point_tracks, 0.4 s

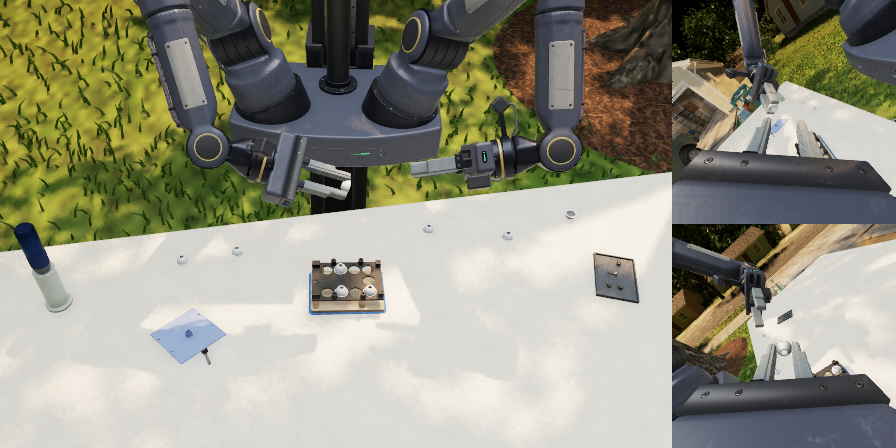R 8 -65 1031, 95 26 19, -20 94 -28, 22. L 138 -91 1035, -97 12 19, 19 1 98, 36. Base. Camera 920, 0 -72 -69
0: (270.2, 164.4, 1.008)
1: (342.3, 172.8, 1.037)
2: (337.4, 195.8, 1.025)
10: (490.5, 158.7, 1.012)
11: (418.4, 170.6, 1.063)
12: (416.2, 167.2, 1.008)
base: (0.000, 0.000, 0.000)

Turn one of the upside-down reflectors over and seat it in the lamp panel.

0: (291.7, 172.4, 1.019)
1: (348.1, 200.8, 1.081)
2: (343.9, 218.0, 1.059)
10: (529.3, 150.4, 1.051)
11: (465.3, 175.5, 1.120)
12: (459.4, 174.3, 1.071)
